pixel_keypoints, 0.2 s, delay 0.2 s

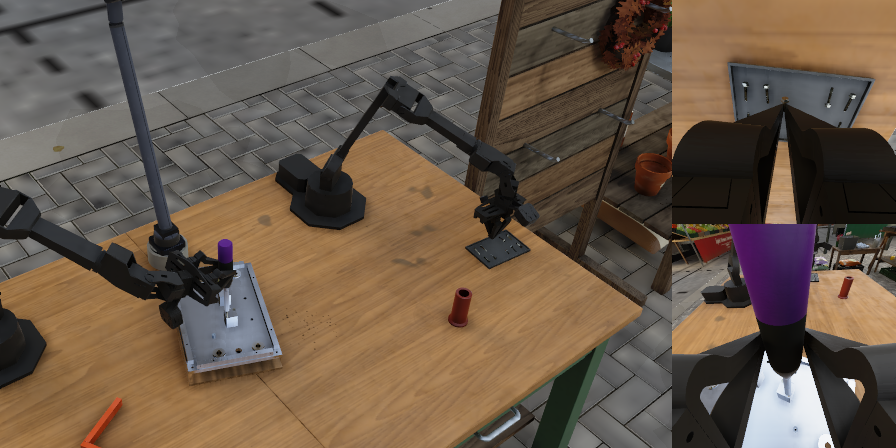R -232 98 1799, 67 -10 74, 68 50 -55, 31. L 412 30 2224, -6 81 59, 80 -31 51, 2. Camera 2194, 7 -78 -63

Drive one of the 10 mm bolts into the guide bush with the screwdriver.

R345584503384564501397579504 L642453486637516479634518479
